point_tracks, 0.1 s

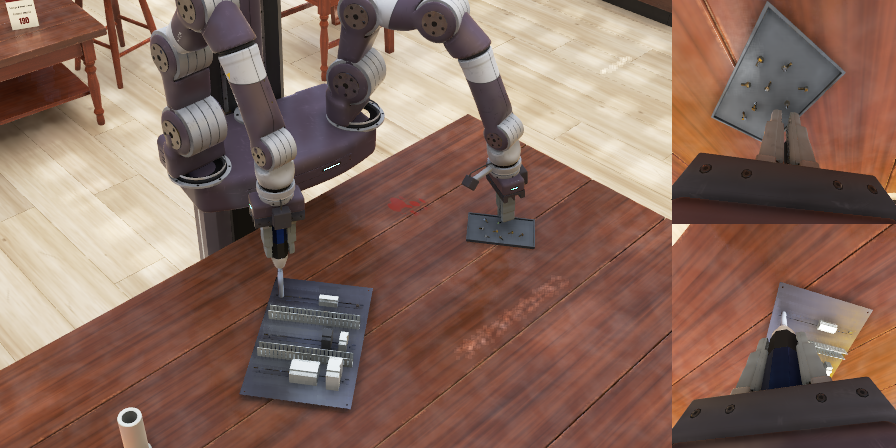R -109 43 1629, 0 78 62, 96 -18 23, 33. L 377 -24 1894, 15 74 66, -27 -61 75, 9. Base. Camera 1218, 1 -77 -64
0: (275.3, 195.2, 1.554)
1: (264.6, 248.2, 1.622)
2: (291.4, 243.0, 1.635)
10: (503.7, 169.9, 1.815)
11: (502.2, 208.1, 1.905)
12: (507.7, 215.9, 1.883)
base: (0.000, 0.000, 0.000)

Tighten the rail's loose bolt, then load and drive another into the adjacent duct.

0: (275.2, 195.8, 1.554)
1: (272.8, 246.5, 1.628)
2: (283.2, 244.4, 1.632)
10: (503.4, 170.2, 1.816)
11: (502.0, 208.4, 1.905)
12: (507.5, 216.3, 1.883)
